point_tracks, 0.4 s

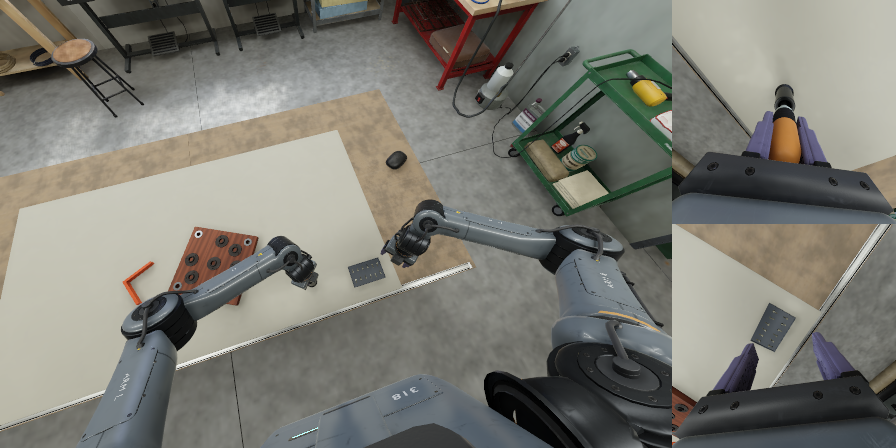R 210 119 802, -1 36 93, 84 50 -19, 77. L -107 201 845, 0 36 93, 37 -87 33, 31. Base. Camera 1023, 0 -36 -93
0: (403.4, 247.5, 0.690)
1: (381.7, 249.1, 0.811)
2: (405.8, 263.4, 0.793)
10: (302.5, 271.3, 0.733)
11: (309.5, 269.9, 0.854)
12: (303.8, 282.7, 0.837)
base: (0.000, 0.000, 0.000)

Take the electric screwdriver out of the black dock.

0: (403.5, 247.4, 0.690)
1: (381.8, 249.0, 0.811)
2: (405.8, 263.3, 0.793)
10: (300.1, 267.8, 0.677)
11: (306.2, 270.9, 0.792)
12: (303.7, 276.3, 0.785)
